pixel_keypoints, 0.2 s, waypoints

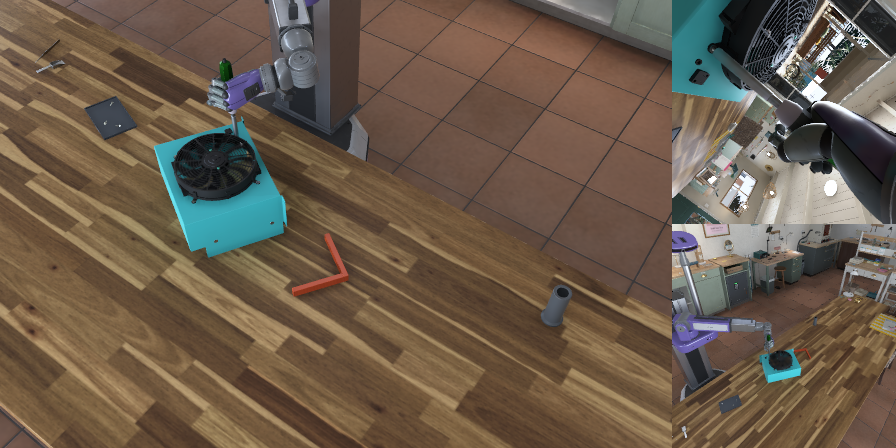R -298 -309 1644, -90 -26 33, -40 77 -49, 0, tips 36 64 103, 19 32 74, 5 29 74, -8 26 69, -19 29 64. Base. Camera 1344, 0 -63 -77

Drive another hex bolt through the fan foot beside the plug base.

R415316501373297502369305502t499502499i500499498r500500500l502501493 B500500500
